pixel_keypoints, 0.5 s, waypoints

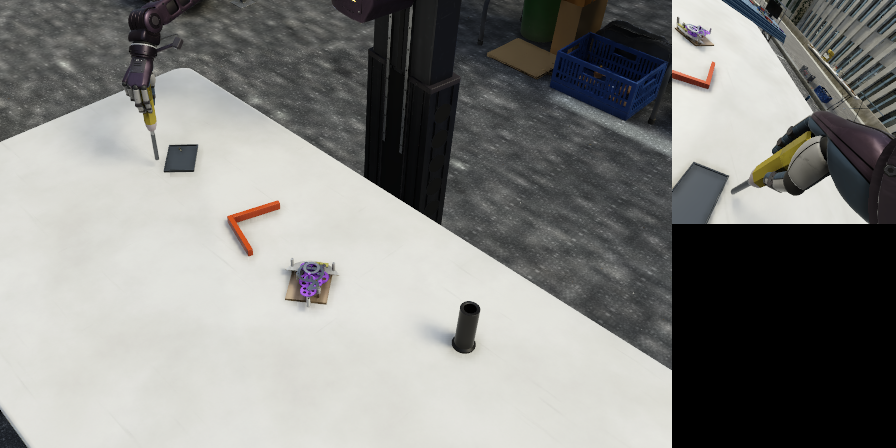R -456 -283 1788, 1 80 59, -16 59 -79, 22, tips 13 14 104, 20 47 105, 6 49 105, -8 36 47, -18 35 43. Base. Camera 1164, 1 -75 -66

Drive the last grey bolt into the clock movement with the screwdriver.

R309251507319316503315324510t499512498i499496499m499491495r500500500l500500500 B500500500
